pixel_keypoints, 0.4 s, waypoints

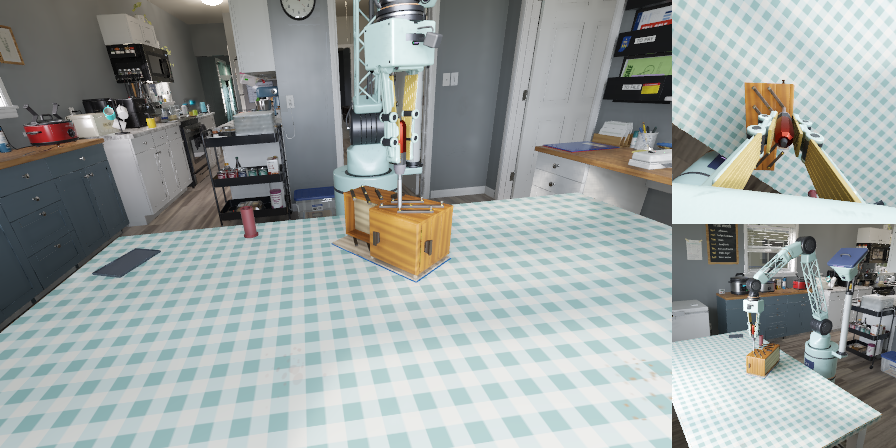R 141 -164 700, 8 92 38, -81 28 -52, 27. Base. Camera 430, -6 -92 -39

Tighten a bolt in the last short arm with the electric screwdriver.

R562304502566390493559392512
